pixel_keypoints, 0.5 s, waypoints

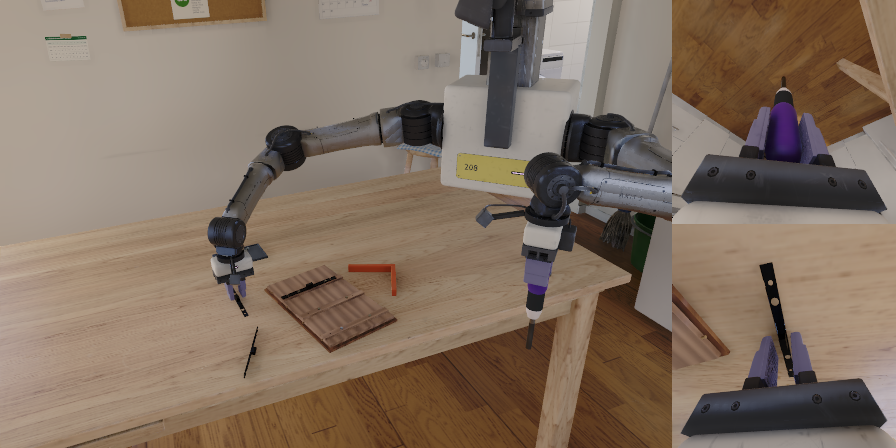R -261 177 1365, 4 90 43, -90 22 -37, 20. L 355 84 918, 4 90 43, 47 -40 78, 34. Base. Camera 763, -4 -90 -43

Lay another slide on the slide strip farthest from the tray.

R395544504404602501397605506 L709476499700564486699572513 B500500500
